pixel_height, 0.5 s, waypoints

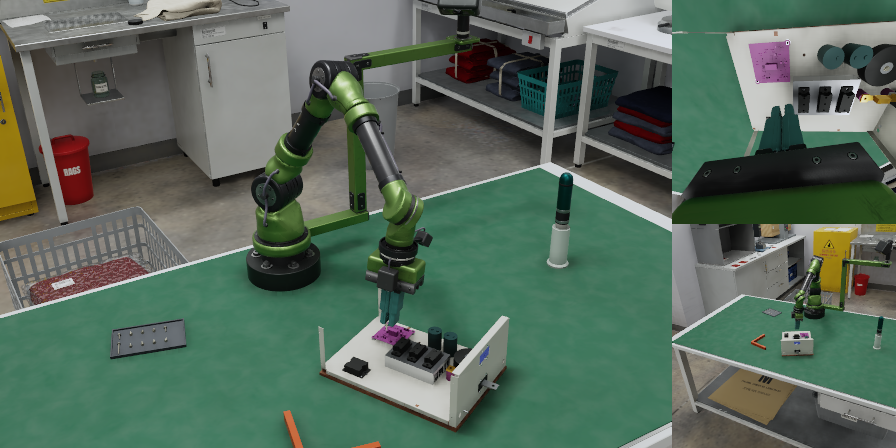R 66 803 1174, -11 99 -4, 88 8 -46, 5. Camera 905, -2 46 89, 100 4 0

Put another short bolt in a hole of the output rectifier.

R439330085470513508501
